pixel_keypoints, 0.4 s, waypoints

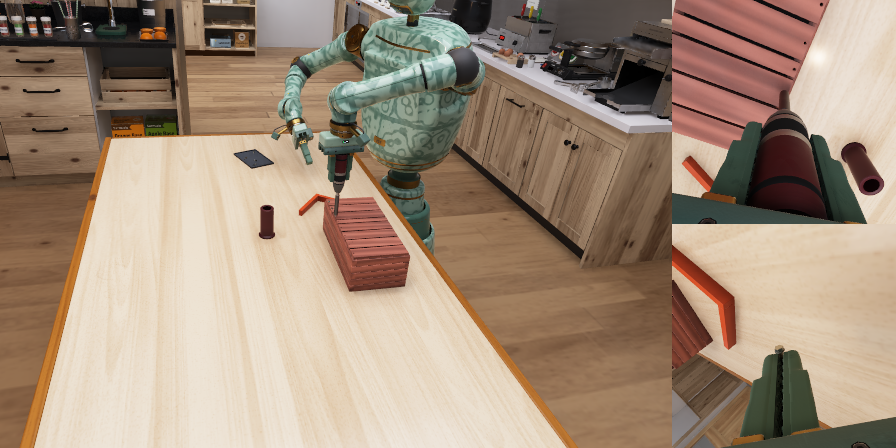R -96 -226 1835, 34 92 -19, -12 25 96, 2. L 8 -129 1375, -7 86 51, -92 14 -36, 34. Base. Camera 1575, 7 -86 -51

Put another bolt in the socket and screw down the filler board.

R462373483479406470473416468 L505367501499429506505428497 B500500500
